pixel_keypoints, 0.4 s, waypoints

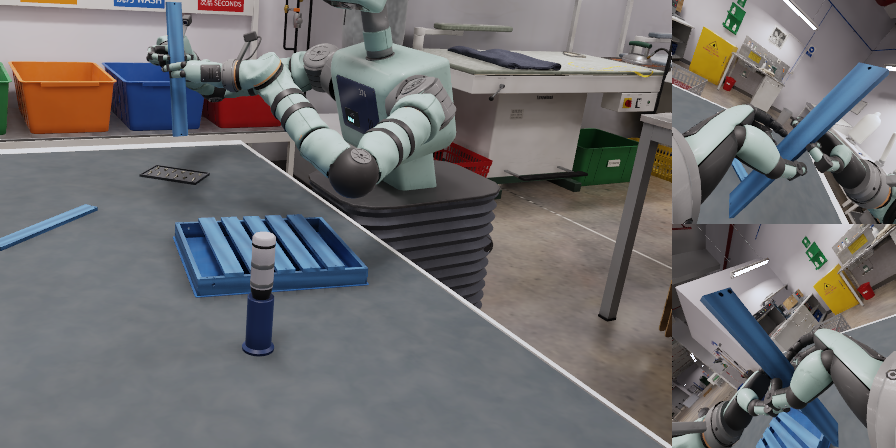R -325 -338 1514, 67 31 -68, -74 17 -65, 17, tips 14 18 91, 15 57 91, 5 38 53. L -325 -318 1521, -68 -15 72, 74 -15 66, 29, tips 12 -11 105, 13 -68 105, 5 -37 62. Base. Camera 567, 9 -93 -35

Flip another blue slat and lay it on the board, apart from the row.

R313239500346252497337253503t499506498i502492497m500500500 L375269500350268497335269503t501488500i500511500m500500500 B500500500
